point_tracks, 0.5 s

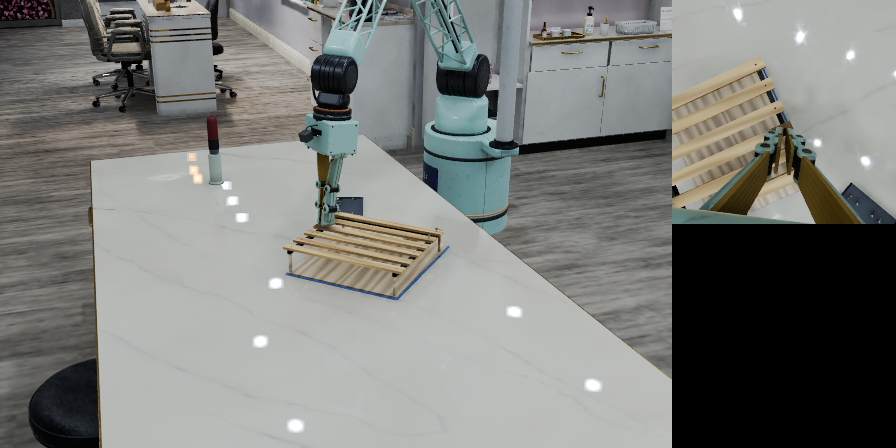R -24 -20 1899, -6 95 31, -49 -30 82, 6. Base. Camera 786, -1 -93 -38
0: (328.1, 166.5, 1.862)
1: (327.8, 216.1, 1.888)
2: (322.6, 213.0, 1.909)
base: (0.000, 0.000, 0.000)

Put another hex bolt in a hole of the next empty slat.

0: (327.9, 166.5, 1.862)
1: (328.3, 216.5, 1.886)
2: (322.1, 212.7, 1.912)
